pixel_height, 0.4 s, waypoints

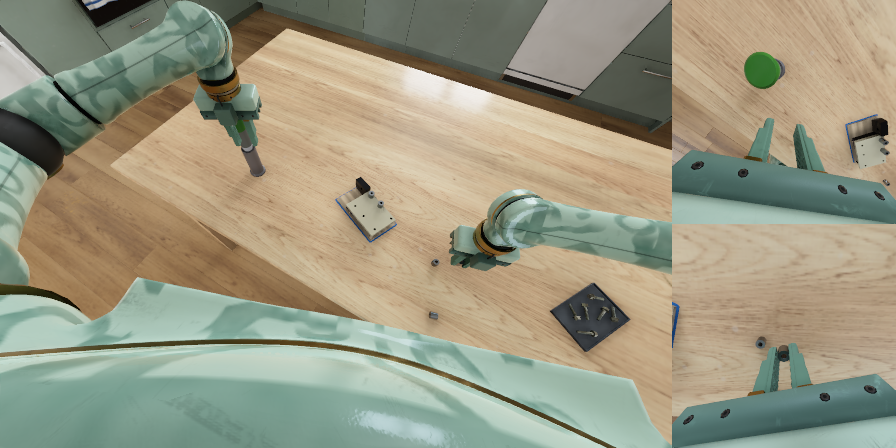R 290 540 180, 0 100 0, 97 0 -26, 15. L -210 410 432, 0 100 0, 100 0 0, 29. Base. Camera 601, 0 89 46, 100 0 0

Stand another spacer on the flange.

R427235071500499500485 L245138192500500500500
